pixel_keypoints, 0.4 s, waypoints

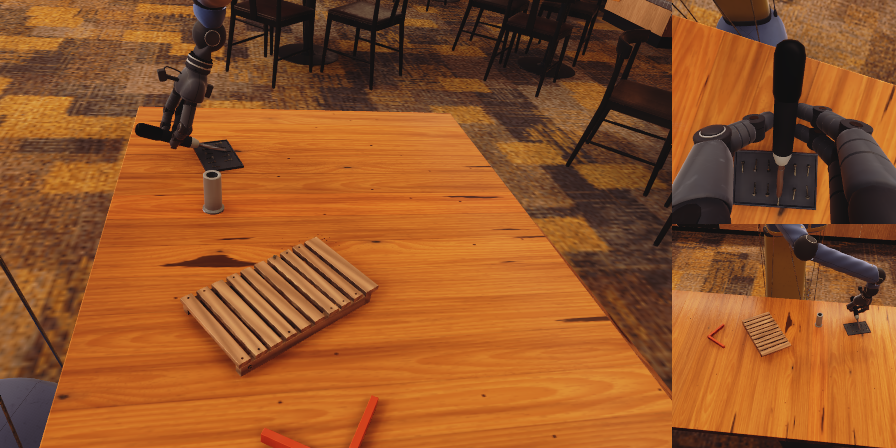R -401 -215 1331, -42 84 35, -42 -52 74, 22, tips 0 -22 175, 15 22 177, -15 22 177. Base. Camera 708, 10 -81 -58

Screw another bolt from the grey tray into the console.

R354303501341374505338367497t500519492i500485495m500485494 B500500500
